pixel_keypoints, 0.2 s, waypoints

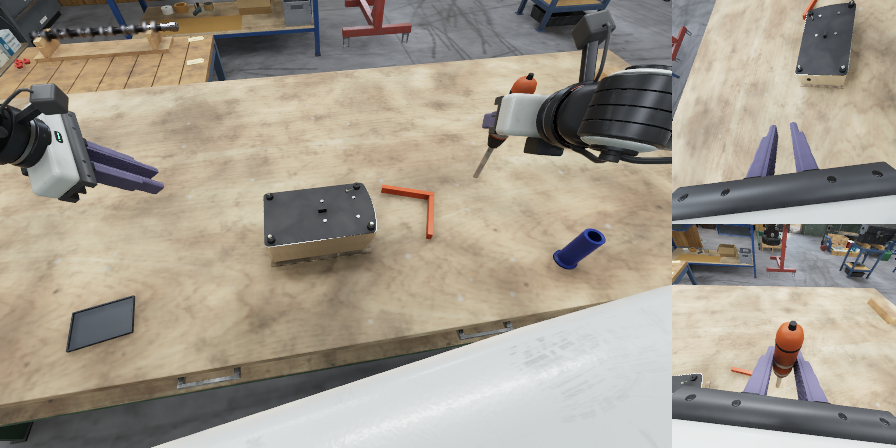R 282 -174 514, 8 -29 95, 99 9 -6, 32. L -327 -78 535, 31 13 94, 47 84 -27, 22. Base. Head -16 55. Camera 1358, 0 -58 -82

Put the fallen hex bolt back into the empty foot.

R704342498659346497671347500 L239398499 B500500500 E500500
